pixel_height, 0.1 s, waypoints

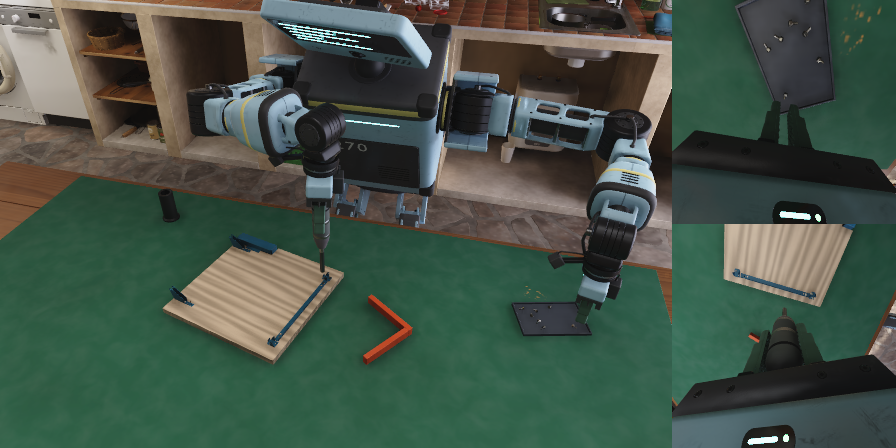R -41 635 847, -4 100 1, 2 -1 100, 35. L 516 841 779, 0 100 -1, 51 0 86, 12. Base. Camera 889, -1 60 80, 100 1 0

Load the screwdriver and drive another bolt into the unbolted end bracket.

R319219255500500500490 L581314046500500500503 B500500500
